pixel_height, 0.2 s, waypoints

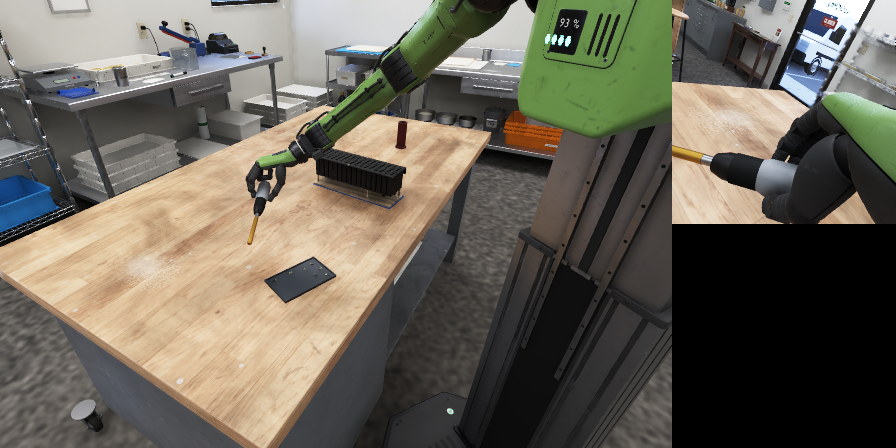R -202 476 894, -33 91 -24, -93 -35 -5, 28, tips 16 24 124, 24 68 125, 7 66 126, -10 43 55. Base. Camera 606, 0 54 84, 100 0 0

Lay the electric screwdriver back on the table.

R265202110488518490484t503523493i499490497m500493498r500500500 B500500500
